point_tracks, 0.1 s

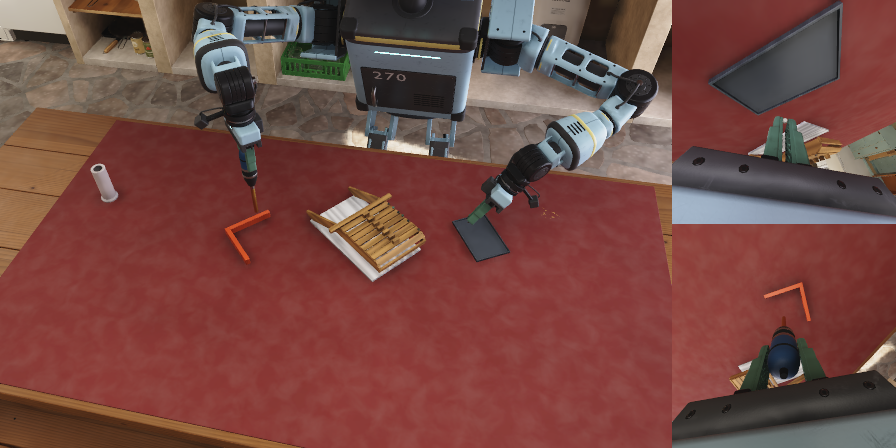R -206 -149 1428, 3 67 74, -45 -65 61, 36. L 359 -16 1598, -58 64 51, -28 43 -86, 6. Base. Camera 1241, -3 -67 -74
0: (239.5, 118.1, 1.339)
1: (251.4, 166.4, 1.411)
2: (242.6, 152.2, 1.445)
10: (505.1, 186.2, 1.537)
11: (471.7, 219.0, 1.586)
12: (472.5, 214.8, 1.609)
base: (0.000, 0.000, 0.000)

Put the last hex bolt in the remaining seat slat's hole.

0: (239.5, 117.8, 1.339)
1: (250.7, 164.8, 1.413)
2: (243.4, 153.2, 1.442)
10: (498.8, 183.4, 1.529)
11: (465.4, 216.1, 1.580)
12: (467.6, 214.4, 1.597)
